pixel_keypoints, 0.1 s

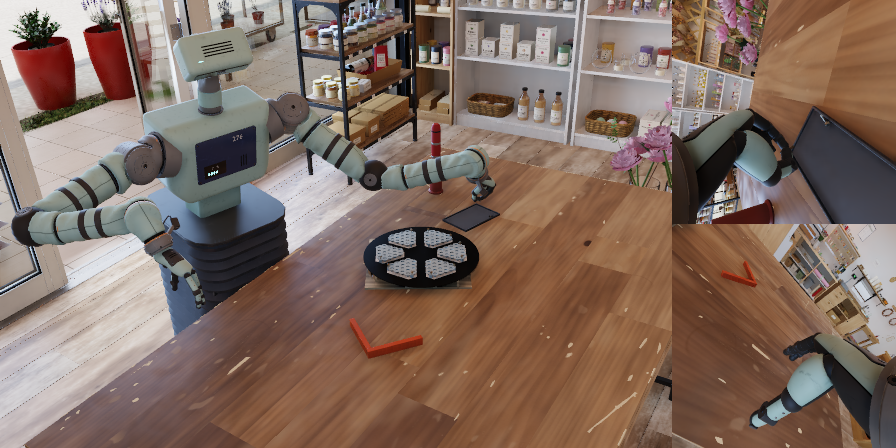R -333 158 1547, 7 88 48, 74 27 -61, 81, tips 13 -11 103, 18 87 105, 3 89 105. L 431 -72 2078, -20 68 70, -82 28 -50, 0, tips 15 -34 90, 16 -45 91, 6 -36 57. Base. Camera 1007, -7 -87 -48

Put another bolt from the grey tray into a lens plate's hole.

R342535500t500500500i500501499m500500500 L656420498638463500643461500t500498499i500502499m500500500 B500500500
